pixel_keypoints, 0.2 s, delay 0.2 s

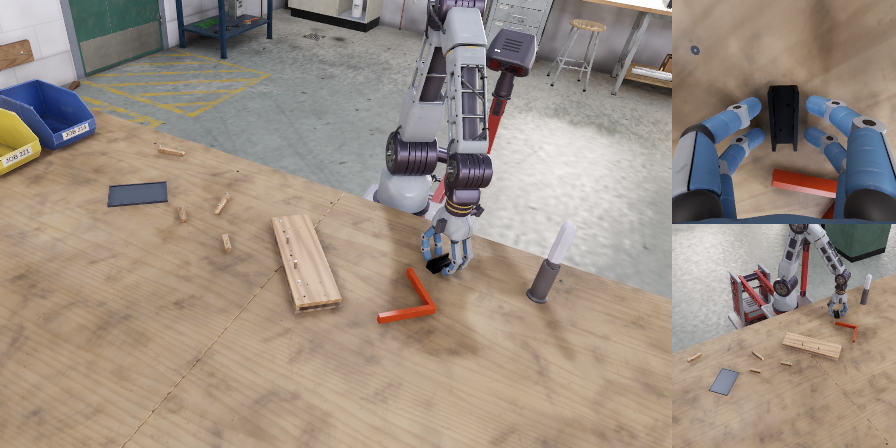R 258 87 1176, -9 80 60, 57 54 -62, 44, tips 18 -30 147, 18 30 147, -18 30 147, -18 -30 147. Base. Camera 764, 9 -80 -59

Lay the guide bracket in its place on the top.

R615496502594542504614567500t500499501i500500500m500500500r500500500 B500500500
